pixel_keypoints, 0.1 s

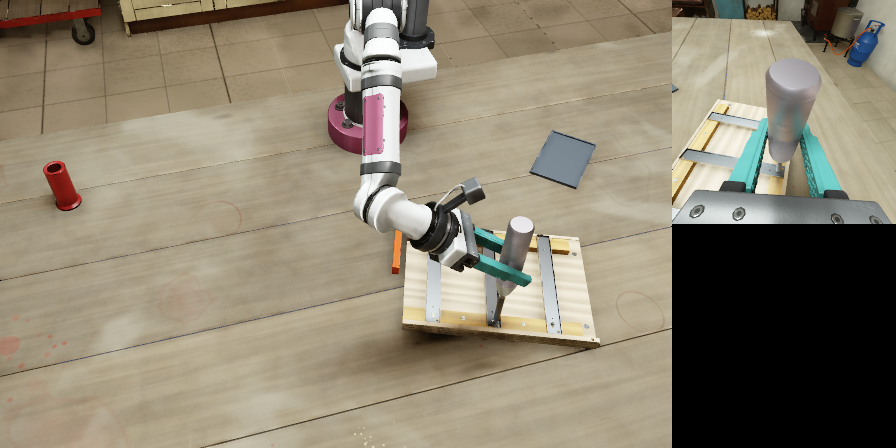R 266 62 953, 85 35 38, 0 73 -68, 36. Camera 1668, 0 -67 -74

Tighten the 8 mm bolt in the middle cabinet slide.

R616519501678555489681570514
